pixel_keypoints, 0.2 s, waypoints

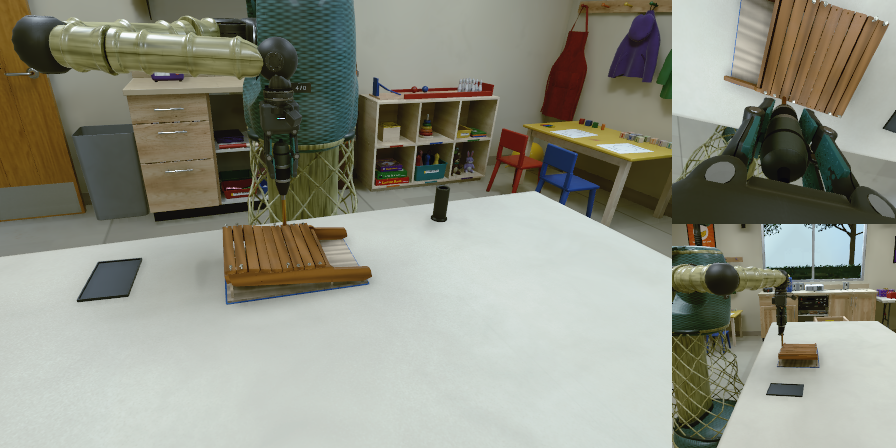R -125 -131 939, -1 90 45, -97 11 -24, 35. Base. Camera 517, 2 -89 -45

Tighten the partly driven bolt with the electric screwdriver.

R444336499455413498437414500
